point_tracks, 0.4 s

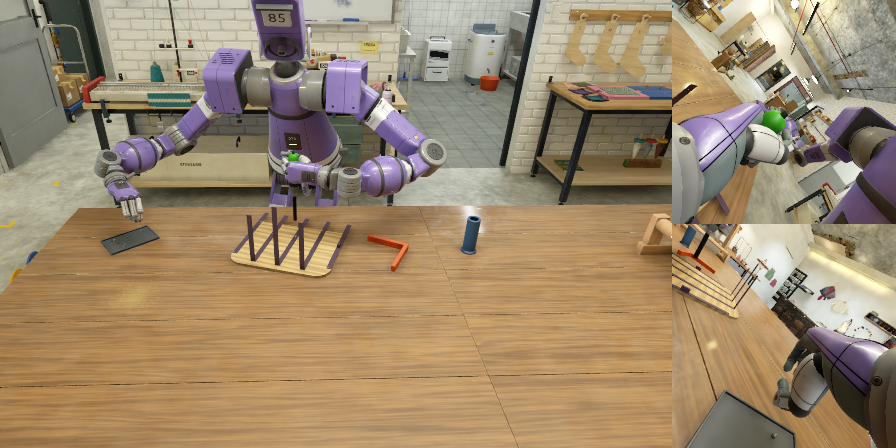R -592 -1 1393, 20 97 12, 62 -3 -78, 5, tips 18 32 107, 18 62 108, 6 43 74, -10 40 66. L -149 -200 1397, -50 -47 72, 86 -21 46, 0, tips 35 -64 102, 20 -38 67, 5 -37 67, -10 -35 61. Base. Camera 1547, 2 -86 -50
0: (126.6, 183.2, 1.378)
1: (135.5, 222.8, 1.403)
2: (138.0, 222.6, 1.383)
3: (0.018, 0.032, 0.107)
4: (0.018, 0.062, 0.108)
5: (0.006, 0.043, 0.074)
6: (-0.010, 0.040, 0.066)
10: (303.4, 172.2, 1.310)
11: (288.2, 155.9, 1.402)
12: (282.1, 156.9, 1.392)
13: (0.035, -0.064, 0.102)
14: (0.020, -0.038, 0.067)
15: (0.005, -0.037, 0.067)
16: (-0.010, -0.035, 0.061)
base: (0.000, 0.000, 0.000)

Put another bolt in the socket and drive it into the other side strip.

0: (104.0, 196.3, 1.363)
1: (113.0, 233.0, 1.416)
2: (114.6, 235.4, 1.396)
10: (303.4, 172.0, 1.310)
11: (288.2, 155.8, 1.401)
12: (282.2, 156.8, 1.392)
13: (0.034, -0.066, 0.102)
14: (0.021, -0.046, 0.057)
15: (0.006, -0.045, 0.060)
16: (-0.010, -0.044, 0.053)
